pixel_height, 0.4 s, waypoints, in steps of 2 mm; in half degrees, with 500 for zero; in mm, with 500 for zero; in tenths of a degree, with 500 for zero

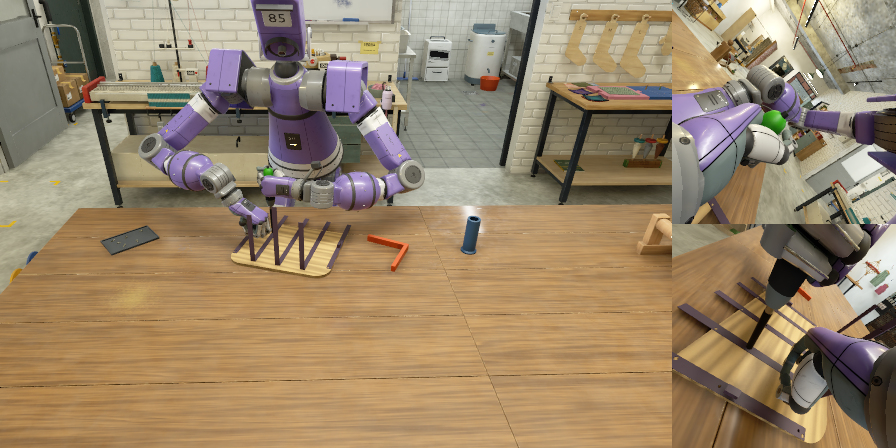R -229 759 1207, 0 100 0, 97 0 -25, 0, tips 18 40 106, 20 50 107, 7 44 64, -10 42 57. L -219 594 1332, -51 1 86, 86 3 51, 0, tips 35 -64 103, 20 -38 67, 5 -37 67, -9 -34 61. Base. Camera 1547, 1 50 86, 100 -2 0

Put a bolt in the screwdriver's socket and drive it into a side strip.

R256238394t500503498i499497498m500500500r500500501 L262172475500500500500t499498499i502491490m501493492r499491492 B500500500
